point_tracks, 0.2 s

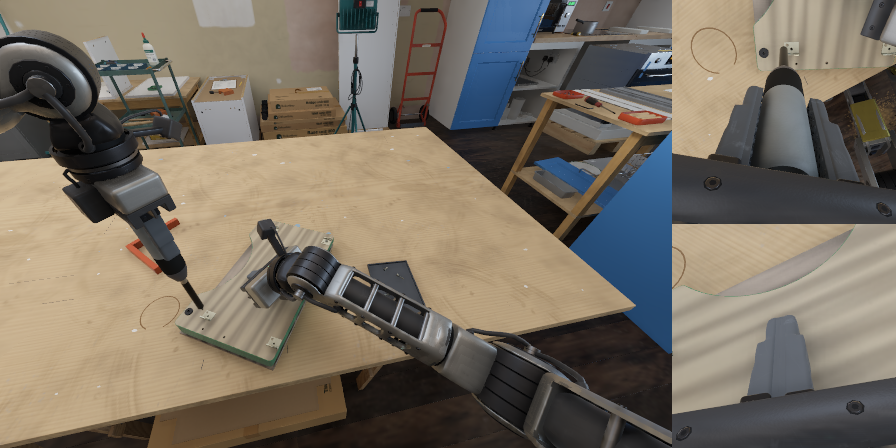R -165 108 528, -64 18 75, 56 -56 62, 0. L -245 28 363, 0 74 67, 83 37 -42, 32. Base. Head 4 42. Camera 489, 0 -74 -67
0: (282.6, 273.9, 0.439)
1: (250.1, 279.4, 0.522)
2: (257.5, 272.7, 0.535)
10: (109.7, 166.6, 0.282)
11: (170.1, 250.6, 0.352)
12: (149.9, 235.5, 0.374)
base: (0.000, 0.000, 0.000)
head: (0.069, 0.732)

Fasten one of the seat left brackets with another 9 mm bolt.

0: (282.9, 274.8, 0.441)
1: (251.0, 280.7, 0.525)
2: (258.3, 274.0, 0.538)
10: (109.3, 165.6, 0.282)
11: (163.4, 245.0, 0.358)
12: (155.6, 239.2, 0.366)
head: (0.067, 0.733)
